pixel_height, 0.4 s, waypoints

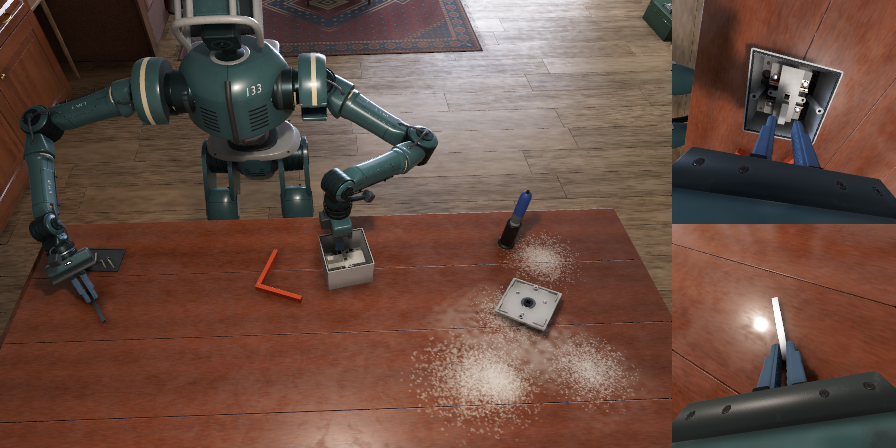R -665 1105 679, 40 77 -51, -79 0 -62, 8. L -2 997 776, 0 100 0, 22 0 -97, 22. Base. Camera 1121, -1 77 64, 100 1 0

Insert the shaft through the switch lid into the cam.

R088293028500500500492 L337238136498503501500 B500500500
